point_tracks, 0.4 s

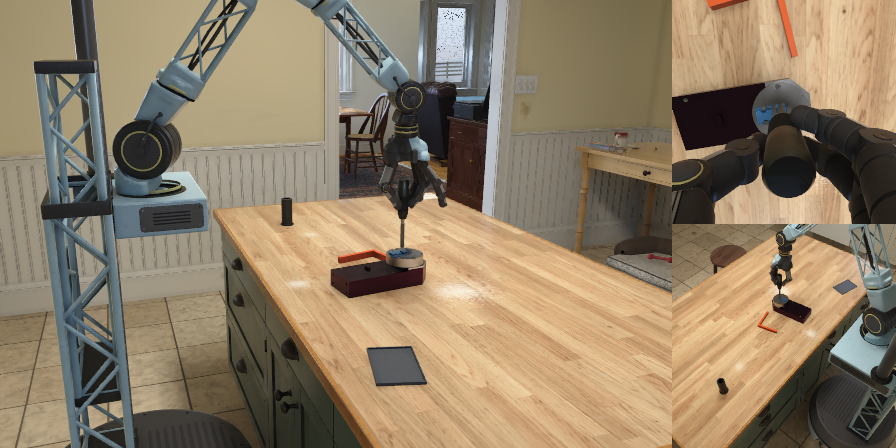R 182 -61 1656, 2 93 36, 96 -12 24, 16, tips 0 -21 175, 30 14 177, 0 18 177, -30 95 176. Camera 1362, 0 -96 -26
0: (404.7, 155.8, 1.612)
1: (397.5, 200.5, 1.651)
2: (410.3, 199.0, 1.660)
3: (0.000, -0.021, 0.175)
4: (0.030, 0.014, 0.177)
5: (0.000, 0.018, 0.177)
6: (-0.030, 0.095, 0.176)

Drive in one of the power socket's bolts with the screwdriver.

0: (403.1, 153.9, 1.580)
1: (397.9, 199.3, 1.621)
2: (405.7, 198.5, 1.626)
3: (0.000, -0.003, 0.168)
4: (0.030, 0.000, 0.172)
5: (0.000, 0.003, 0.171)
